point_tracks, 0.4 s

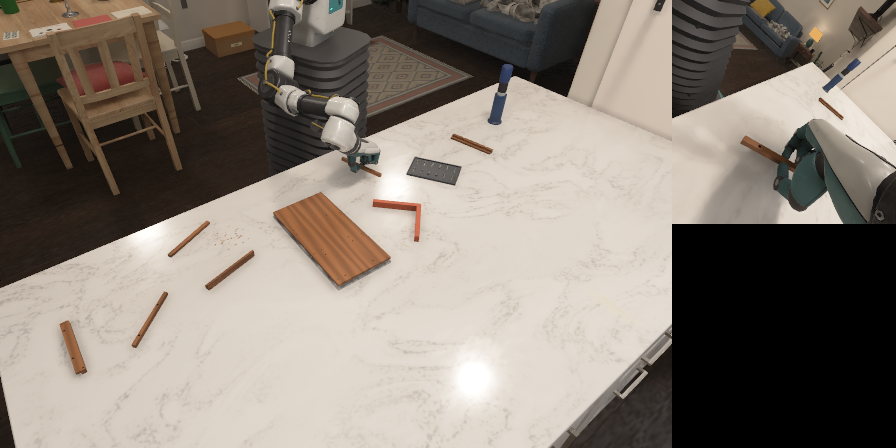R 77 -167 1405, 7 68 73, 67 -57 47, 0, tips 18 36 106, 19 55 108, 6 44 64, -10 42 57, -22 41 52. Base. Camera 832, -1 -74 -67
0: (359.2, 135.2, 1.318)
1: (358.4, 169.5, 1.401)
2: (362.7, 166.1, 1.410)
3: (0.018, 0.036, 0.106)
4: (0.019, 0.055, 0.108)
5: (0.006, 0.044, 0.064)
6: (-0.010, 0.042, 0.057)
7: (-0.022, 0.041, 0.052)
base: (0.000, 0.000, 0.000)

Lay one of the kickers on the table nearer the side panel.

0: (356.4, 139.9, 1.333)
1: (355.8, 173.5, 1.415)
2: (360.2, 170.0, 1.425)
3: (0.018, 0.039, 0.105)
4: (0.020, 0.052, 0.107)
5: (0.006, 0.044, 0.065)
6: (-0.011, 0.042, 0.058)
7: (-0.021, 0.041, 0.052)
